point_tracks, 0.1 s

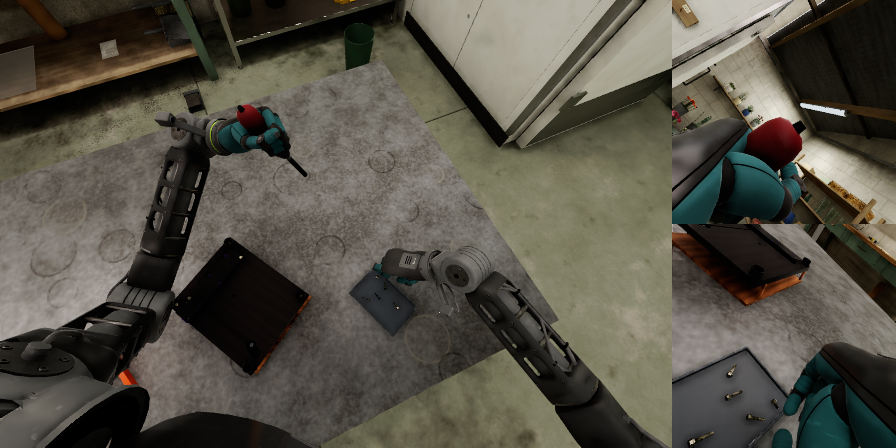R 141 133 702, 2 41 91, -92 -36 18, 7, tips 17 31 106, 18 62 108, 6 43 74, -10 40 66. L -90 -109 437, 56 69 -46, -75 66 8, 0, tips 35 -64 103, 20 -39 67, 5 -38 67, -10 -35 61. Base. Camera 735, 0 -36 -93
0: (400.7, 263.0, 0.593)
1: (396.8, 278.5, 0.700)
2: (386.5, 274.3, 0.705)
3: (0.017, 0.031, 0.106)
4: (0.018, 0.062, 0.108)
5: (0.006, 0.043, 0.074)
6: (-0.010, 0.040, 0.066)
10: (245.0, 113.1, 0.492)
11: (272.4, 157.1, 0.438)
12: (281.8, 148.3, 0.437)
13: (0.035, -0.064, 0.103)
14: (0.020, -0.039, 0.067)
15: (0.005, -0.038, 0.067)
16: (-0.010, -0.035, 0.061)
base: (0.000, 0.000, 0.000)

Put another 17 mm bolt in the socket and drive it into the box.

0: (400.7, 262.8, 0.593)
1: (395.4, 277.8, 0.700)
2: (387.8, 274.7, 0.704)
3: (0.018, 0.042, 0.100)
4: (0.021, 0.047, 0.100)
5: (0.006, 0.043, 0.071)
6: (-0.010, 0.040, 0.063)
10: (244.8, 112.5, 0.491)
11: (272.3, 156.8, 0.438)
12: (281.8, 148.1, 0.436)
13: (0.034, -0.066, 0.102)
14: (0.021, -0.048, 0.058)
15: (0.006, -0.044, 0.058)
16: (-0.010, -0.042, 0.055)
